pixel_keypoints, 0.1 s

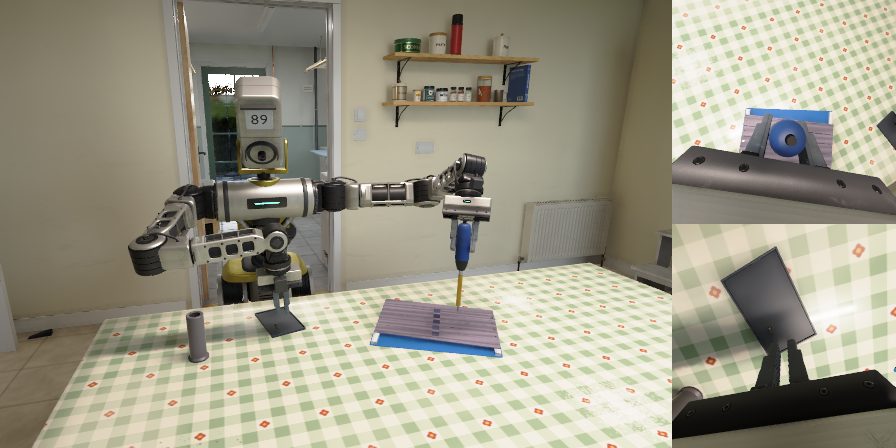R -142 226 1083, 4 93 38, 97 -12 21, 12. L 305 54 984, -18 95 -25, -94 -9 34, 33. Base. Camera 554, 0 -97 -25

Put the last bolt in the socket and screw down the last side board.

R438574522435637508447634510 L651470496641539491649540502
